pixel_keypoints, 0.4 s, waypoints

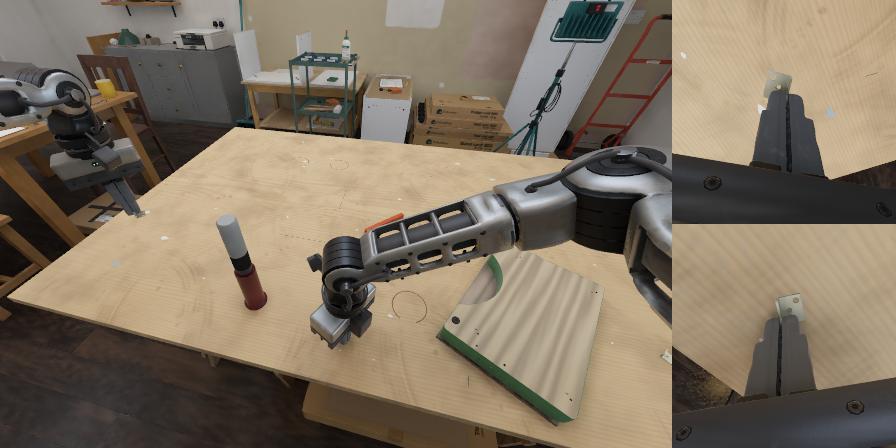R 14 209 486, 1 74 67, 66 -51 55, 1. L -404 -33 511, 0 74 67, -78 42 -47, 1. Base. Head 4 42. Camera 497, 0 -74 -67

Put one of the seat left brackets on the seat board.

R507603472504662480509653474 L258389500292475503300471497 B500500500 E499500
